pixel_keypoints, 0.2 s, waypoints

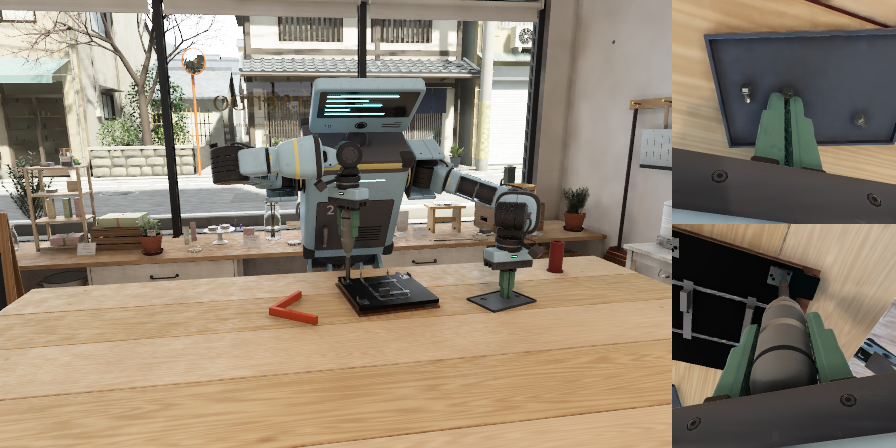R 33 20 1212, 1 98 21, -69 -14 71, 37. L 446 181 1164, 1 98 20, -98 6 -20, 3. Base. Camera 1201, -1 -98 -21

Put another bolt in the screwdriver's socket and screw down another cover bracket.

R511446500518513504505509498 L671534501665601501670600500 B500500500
